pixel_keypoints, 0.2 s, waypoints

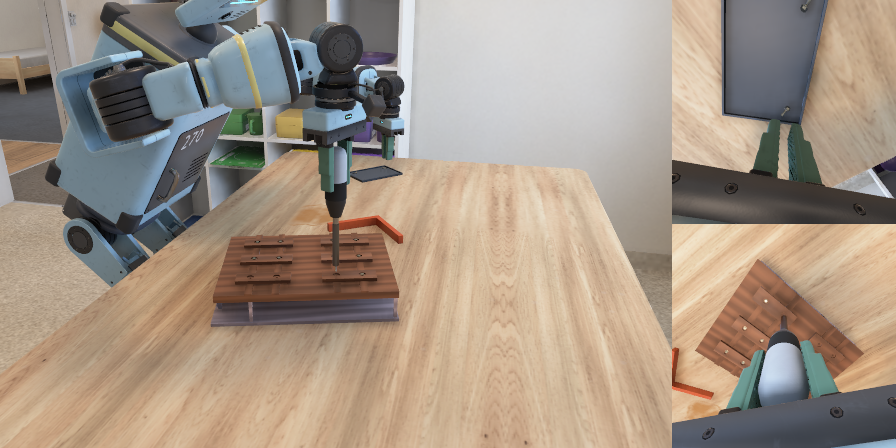R -1 -71 935, 0 93 38, -57 31 -76, 36. L 160 -214 1793, 0 93 38, -44 -34 83, 11. Base. Camera 1286, -1 -93 -38

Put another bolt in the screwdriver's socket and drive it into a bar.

R499328503503436489496440518 L551339500547394500552398500 B500499500
